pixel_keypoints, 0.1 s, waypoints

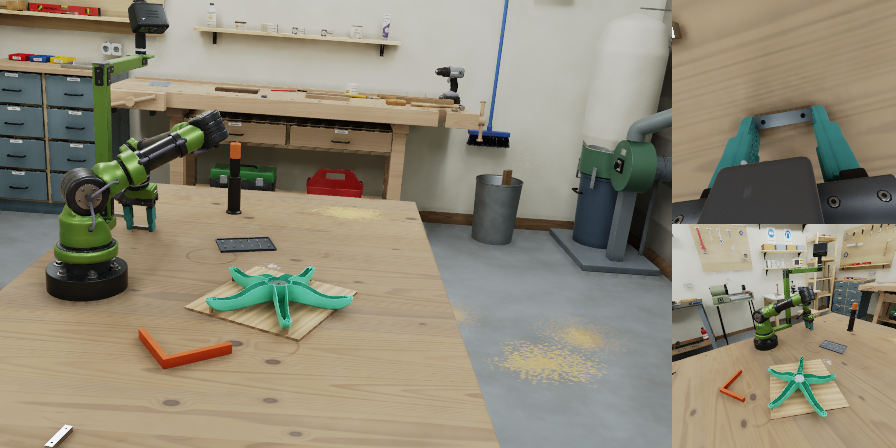R -536 3 1901, -5 87 49, 99 9 -7, 51. Camera 626, 7 -95 -30

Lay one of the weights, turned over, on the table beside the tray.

R302439499295495499316499499
